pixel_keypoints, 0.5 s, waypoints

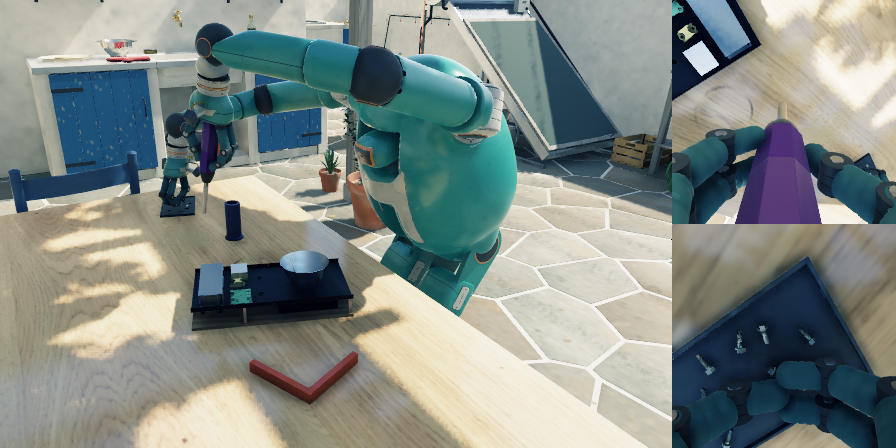R -469 -55 1571, -13 94 32, -31 27 -91, 0, tips 0 -6 128, 12 4 130, -12 4 130. L -260 -133 1090, -20 80 57, -90 -38 22, 23, tips 0 20 145, 12 -21 146, -12 -20 146. Base. Camera 590, 1 -92 -39

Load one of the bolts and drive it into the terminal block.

R341407497343466500337469495t500502499i500498499m500499499 L378318504367396501379403504t500486495i500511496m500511496 B500500500
